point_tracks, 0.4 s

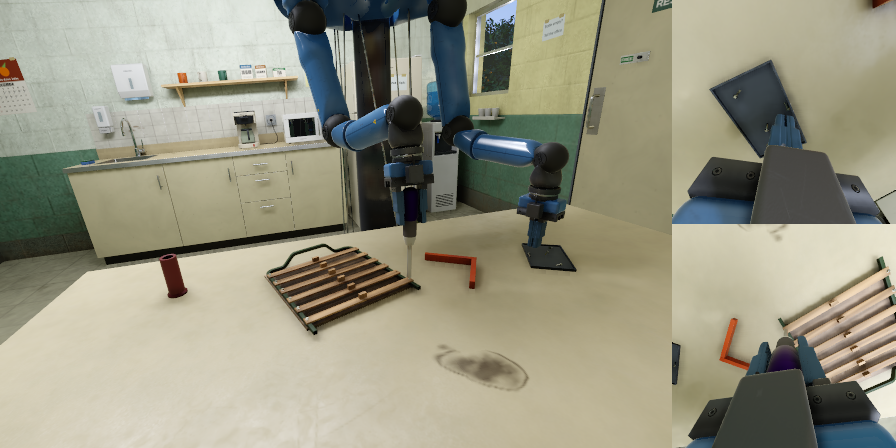R 166 -13 704, 10 98 15, -98 11 -13, 39. L 533 48 855, 4 94 34, -59 -25 77, 2. Base. Camera 412, -8 -94 -33
0: (406.5, 162.4, 0.687)
1: (422.5, 215.8, 0.708)
2: (397.2, 218.8, 0.701)
10: (541.6, 197.6, 0.814)
11: (529.5, 239.6, 0.863)
12: (538.1, 242.0, 0.846)
base: (0.000, 0.000, 0.000)

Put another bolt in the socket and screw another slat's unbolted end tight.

0: (406.3, 166.0, 0.688)
1: (420.4, 219.4, 0.709)
2: (399.1, 222.0, 0.703)
10: (536.5, 196.2, 0.798)
11: (521.0, 237.9, 0.852)
12: (529.4, 240.0, 0.841)
